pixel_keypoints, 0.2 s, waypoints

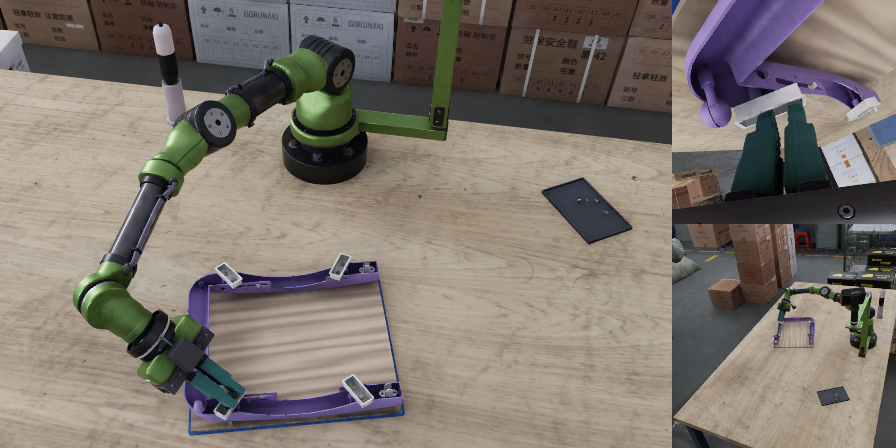R -147 235 1021, 71 63 33, 48 -77 42, 9. Camera 961, 0 -70 -71

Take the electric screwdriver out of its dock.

R326675498386769496402730500
